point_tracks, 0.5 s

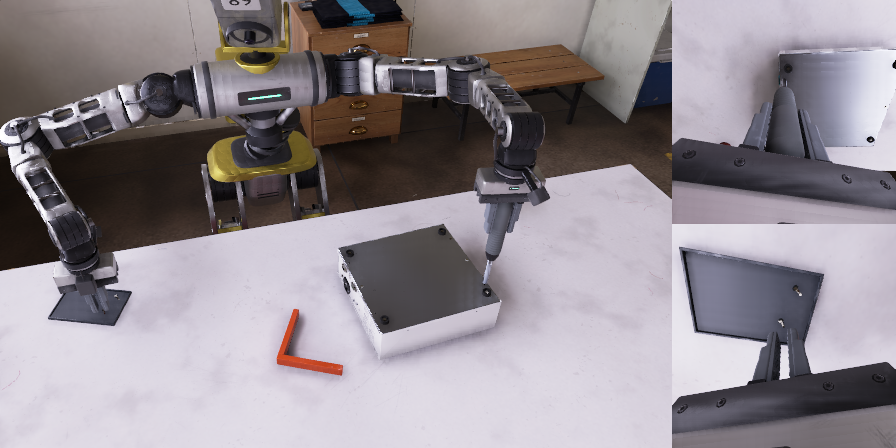R -498 170 1205, 0 76 65, 96 -18 20, 11. L 310 3 1086, 0 76 65, -100 4 -5, 30. Base. Camera 1710, 0 -76 -65
0: (82.5, 263.2, 1.126)
1: (91.5, 305.3, 1.201)
2: (106.7, 302.2, 1.208)
10: (510.6, 173.0, 1.008)
11: (485.0, 225.0, 1.085)
12: (510.9, 223.9, 1.088)
base: (0.000, 0.000, 0.000)

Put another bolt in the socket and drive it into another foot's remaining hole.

0: (82.4, 263.2, 1.126)
1: (91.4, 305.3, 1.201)
2: (106.6, 302.2, 1.208)
10: (509.4, 176.6, 1.014)
11: (491.8, 228.0, 1.091)
12: (502.2, 227.5, 1.092)
